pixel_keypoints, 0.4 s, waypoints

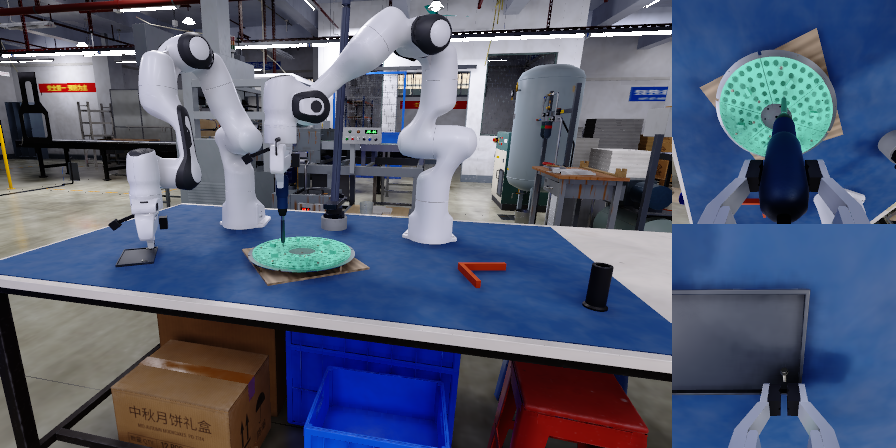R -574 59 1191, -1 97 25, -34 -24 91, 5. L -156 -118 1091, -1 97 24, -3 -24 97, 36. Camera 380, 1 -97 -24

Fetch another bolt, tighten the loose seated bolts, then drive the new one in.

R312475502315533498316528505 L444374501446437497444440505
